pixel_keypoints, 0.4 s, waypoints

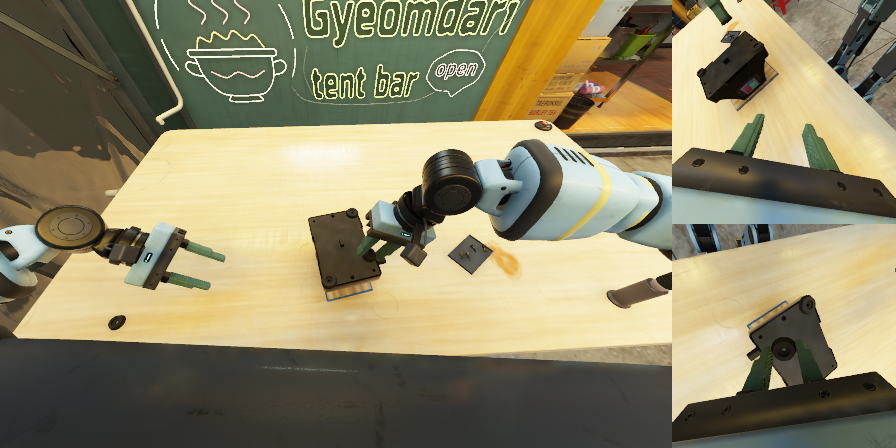R 73 58 463, -41 56 72, -91 -27 -31, 33. L -259 98 466, 75 42 52, -47 88 -4, 54. Base. Camera 575, 0 -60 -80

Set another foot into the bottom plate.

R550503501550552502528552540 L263556476320607530344575514
